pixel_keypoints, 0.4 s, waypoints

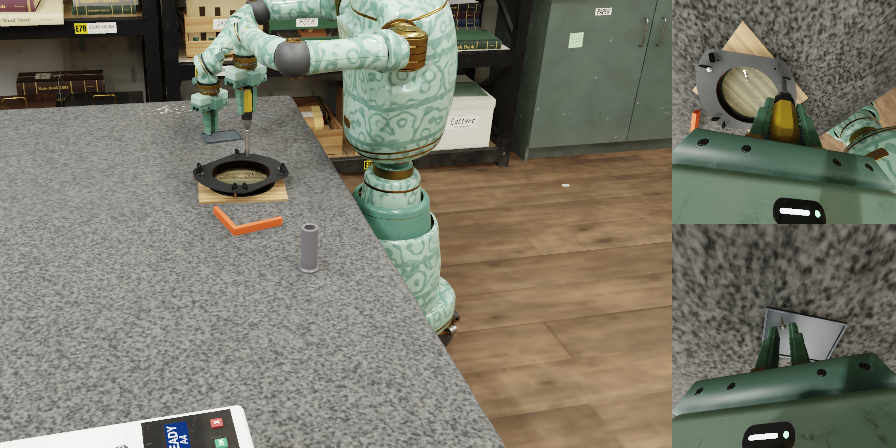R -387 -293 2530, -3 88 47, 66 -33 67, 15. L -248 -320 2260, -3 88 47, 71 -31 63, 29. Base. Camera 975, 4 -88 -47

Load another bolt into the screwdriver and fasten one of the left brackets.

R373303500 L409266501416327499404331502 B500500500
